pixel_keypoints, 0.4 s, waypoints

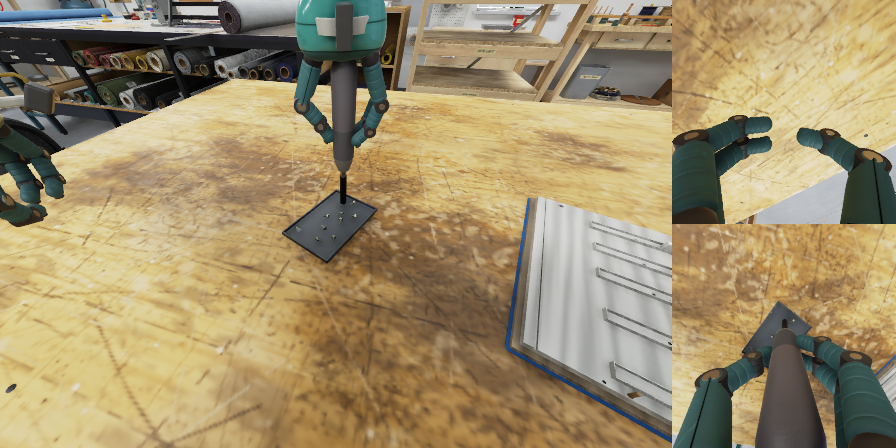R 8 -127 311, 3 64 77, 100 -6 1, 21, tips 0 -19 143, 12 20 146, -12 19 146. L -371 -21 286, -1 72 69, 55 58 -60, 23, tips 0 21 130, 12 -19 130, -12 -19 130. Base. Head 15 45. Camera 276, 0 -71 -71

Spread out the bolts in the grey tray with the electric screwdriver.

R504162462495350474515348473t500522489i500479491m500483494 L117322497207488503214463494i500501499m500500500 B500500500 E499500
